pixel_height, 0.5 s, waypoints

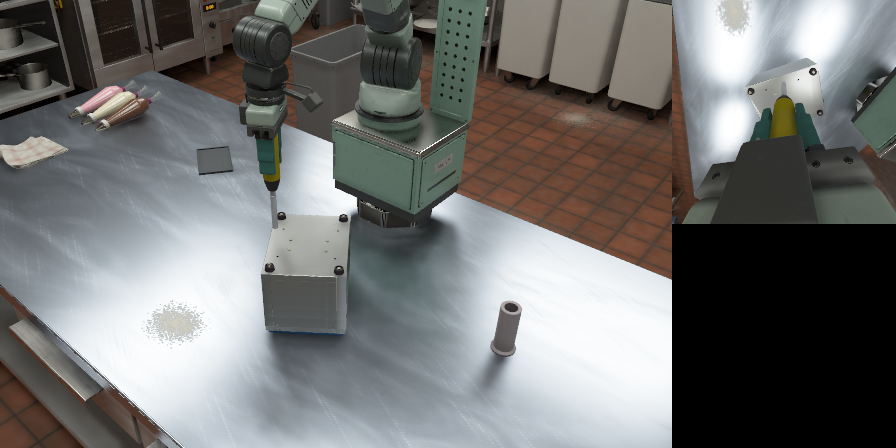R -119 565 1023, 0 100 1, 18 -1 98, 32. Camera 892, 0 57 82, 100 0 0

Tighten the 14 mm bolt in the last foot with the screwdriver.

R262185327499500501468
